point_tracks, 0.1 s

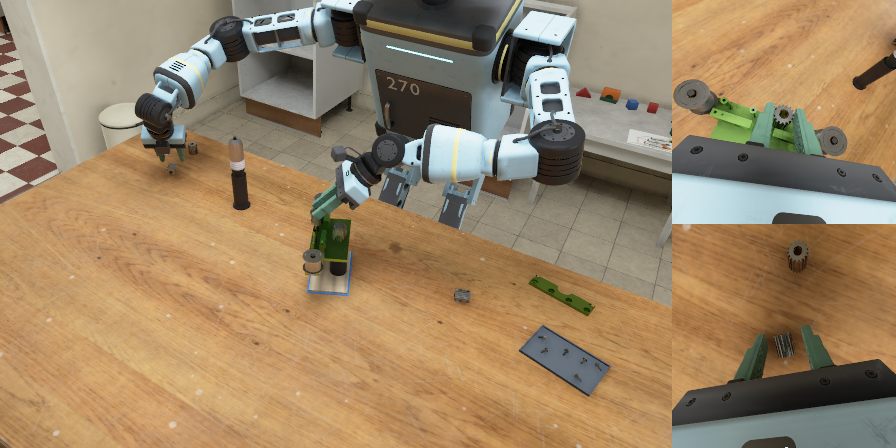R -473 -194 1552, -5 45 89, 100 -1 6, 45. L -38 -33 1178, -73 56 39, -5 -61 79, 25. Base. Camera 861, 3 -79 -61
0: (161.2, 130.5, 1.445)
1: (159.6, 155.8, 1.550)
2: (182.6, 155.7, 1.554)
10: (358.9, 175.4, 1.132)
11: (317.6, 201.8, 1.196)
12: (318.1, 214.1, 1.160)
base: (0.000, 0.000, 0.000)

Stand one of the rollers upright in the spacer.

0: (161.1, 130.6, 1.445)
1: (159.5, 155.9, 1.550)
2: (182.4, 155.8, 1.554)
10: (356.5, 175.0, 1.132)
11: (316.4, 205.6, 1.188)
12: (316.6, 211.0, 1.172)
